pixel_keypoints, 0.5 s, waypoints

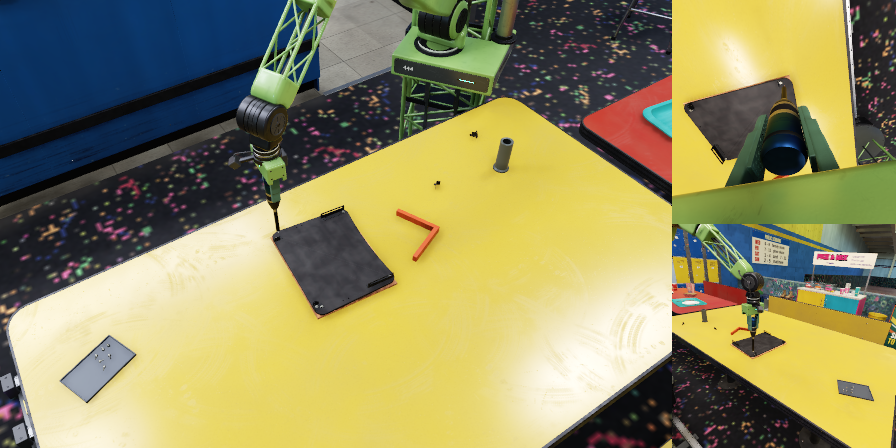R -162 -74 1485, 2 68 73, -46 -64 61, 36. Base. Camera 1971, -3 -68 -73

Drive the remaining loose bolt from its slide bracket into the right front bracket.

R432409508439465515436458500
